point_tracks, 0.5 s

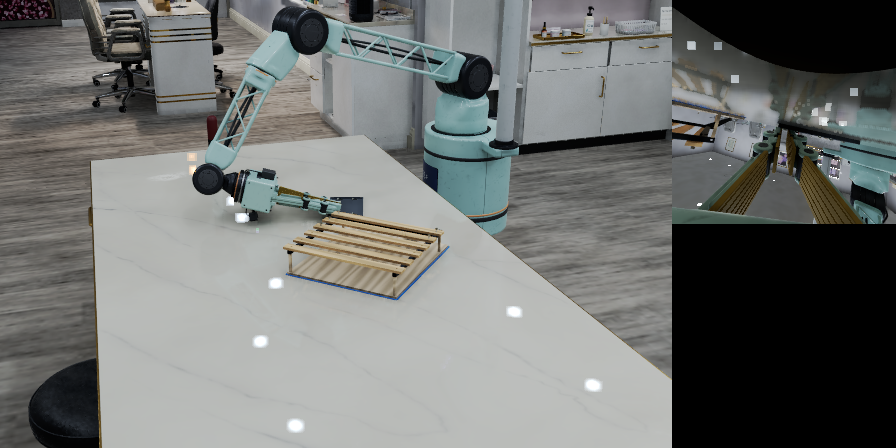R -12 -46 2133, 97 22 11, -4 -31 95, 10. Base. Camera 786, -1 -93 -38
0: (287.7, 196.4, 2.120)
1: (330.9, 207.8, 2.119)
2: (330.5, 204.6, 2.148)
base: (0.000, 0.000, 0.000)

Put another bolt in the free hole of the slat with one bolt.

0: (287.3, 197.0, 2.120)
1: (330.4, 208.0, 2.124)
2: (330.1, 205.9, 2.143)
